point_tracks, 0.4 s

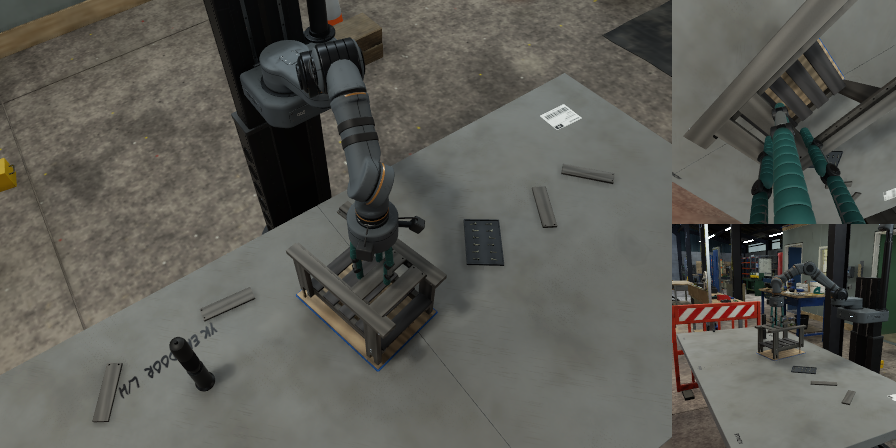R 87 101 1205, 9 59 80, -69 -55 48, 54. Base. Camera 1242, -8 -60 -80
0: (372.6, 237.8, 1.109)
1: (386.6, 278.8, 1.187)
2: (362.4, 259.1, 1.223)
base: (0.000, 0.000, 0.000)

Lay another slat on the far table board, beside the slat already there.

0: (372.5, 237.7, 1.109)
1: (388.9, 280.6, 1.184)
2: (360.1, 257.1, 1.226)
